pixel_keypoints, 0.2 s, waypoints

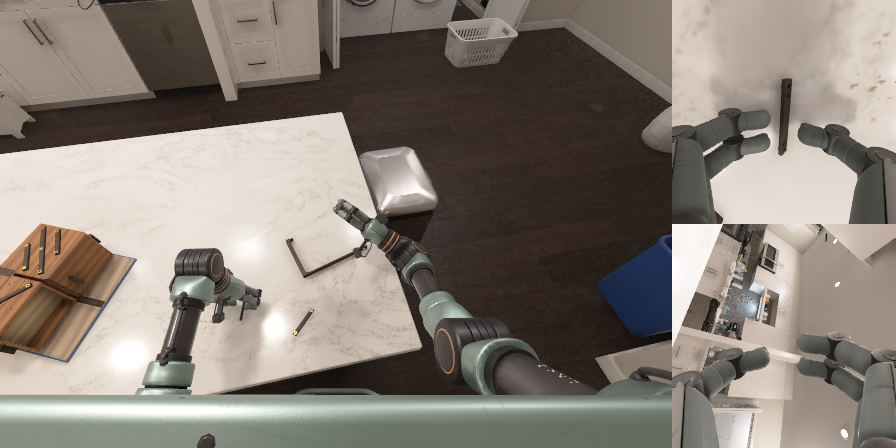R 1 -50 755, -82 -58 1, -3 1 -100, 22, tips 0 -20 130, 12 19 131, -12 19 131. L -251 213 781, 9 55 83, -100 3 9, 22, tips 0 20 130, 12 -19 131, -12 -19 130. Base. Head 0 56. Camera 785, 0 -56 -83

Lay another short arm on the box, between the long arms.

R537510500500470505499469495t500500500i500500500m500500500 L388594506400618505412619506t500499500i500499500m500499500 B500500500 E500500
